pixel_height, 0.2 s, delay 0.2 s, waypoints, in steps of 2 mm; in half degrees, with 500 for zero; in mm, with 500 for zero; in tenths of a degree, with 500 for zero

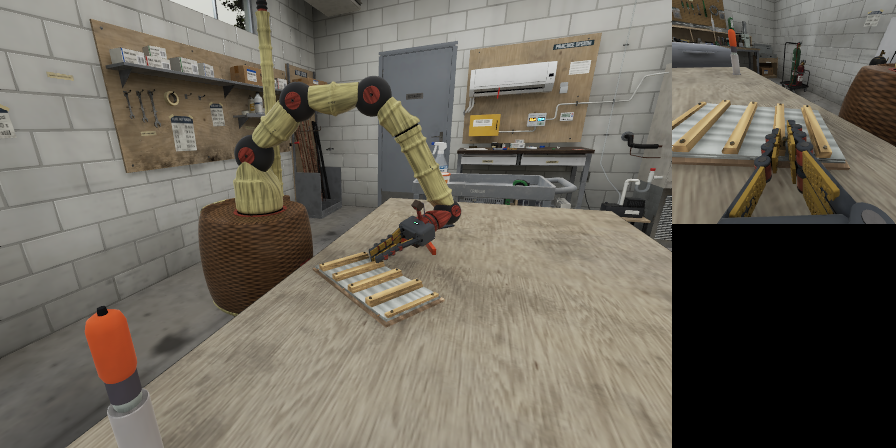R 107 338 784, -83 30 -46, -52 -12 85, 10. Base. Camera 1141, -1 29 96, 100 3 0

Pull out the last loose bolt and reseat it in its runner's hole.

R377255401500500500496 B500499500
